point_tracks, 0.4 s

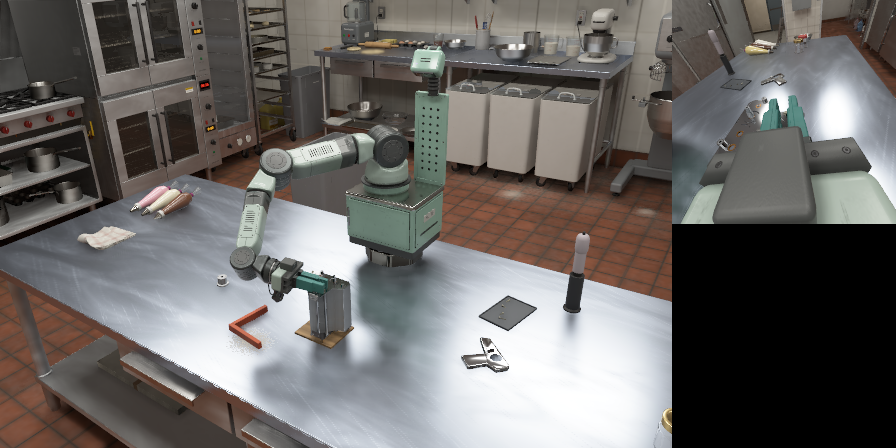R -38 159 1484, 92 23 -30, -37 39 -84, 14. Camera 947, -4 -90 -43
0: (278.9, 272.6, 1.520)
1: (323.0, 281.4, 1.498)
2: (317.8, 287.7, 1.470)

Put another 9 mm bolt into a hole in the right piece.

0: (276.7, 269.9, 1.519)
1: (321.4, 278.1, 1.500)
2: (315.1, 285.6, 1.465)
